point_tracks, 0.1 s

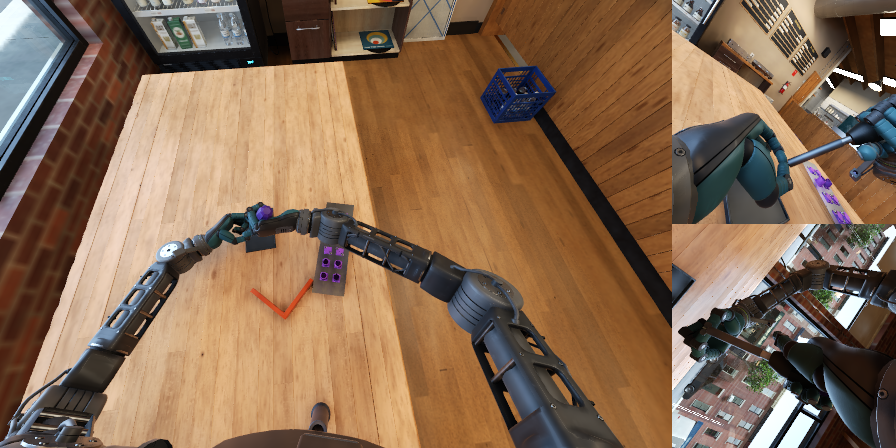R -223 -51 576, -74 -66 15, -65 63 -42, 0, tips 66 95 79, 21 30 72, 5 27 64, -12 29 62. L -245 17 698, 97 13 19, -6 94 -32, 0, tips 18 -39 106, 20 -52 108, 7 -45 63, -10 -43 56. Base. Head 7 66. Camera 711, 0 -41 -91
0: (279.5, 234.5, 0.558)
1: (249.0, 200.3, 0.580)
2: (242.6, 205.0, 0.571)
3: (0.066, 0.095, 0.079)
4: (0.021, 0.030, 0.072)
5: (0.005, 0.027, 0.064)
6: (-0.012, 0.029, 0.062)
10: (211.9, 223.3, 0.675)
11: (253.7, 231.6, 0.695)
12: (254.9, 225.3, 0.701)
13: (0.018, -0.039, 0.106)
14: (0.020, -0.052, 0.108)
15: (0.007, -0.045, 0.063)
16: (-0.010, -0.043, 0.056)
base: (0.000, 0.000, 0.000)
head: (0.122, 1.144)

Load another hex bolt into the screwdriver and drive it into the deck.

0: (279.9, 234.5, 0.558)
1: (249.5, 200.3, 0.580)
2: (243.0, 205.0, 0.571)
3: (0.064, 0.096, 0.079)
4: (0.021, 0.030, 0.067)
5: (0.005, 0.030, 0.060)
6: (-0.012, 0.032, 0.057)
10: (211.7, 225.1, 0.675)
11: (254.0, 231.5, 0.696)
12: (254.8, 225.2, 0.702)
13: (0.018, -0.046, 0.102)
14: (0.020, -0.047, 0.105)
